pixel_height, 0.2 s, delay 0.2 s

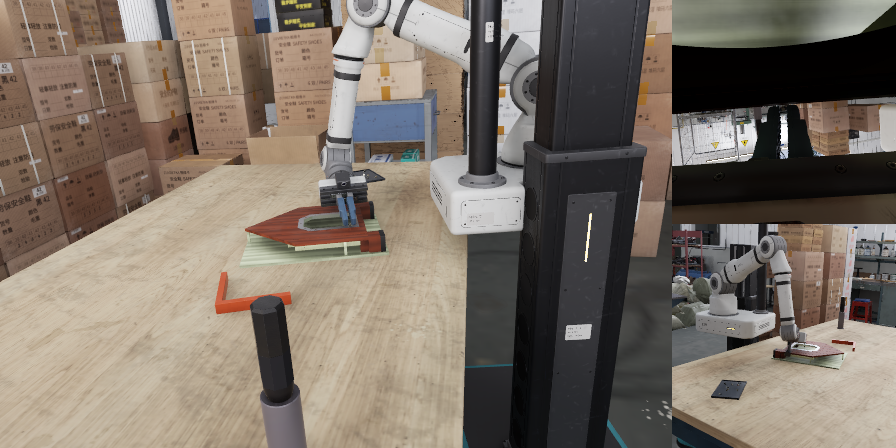R 0 368 1029, 10 40 -91, 99 0 11, 6. Base. Camera 427, -3 34 94, 100 8 0

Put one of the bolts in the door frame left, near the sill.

R348218058500500500499 B500500500
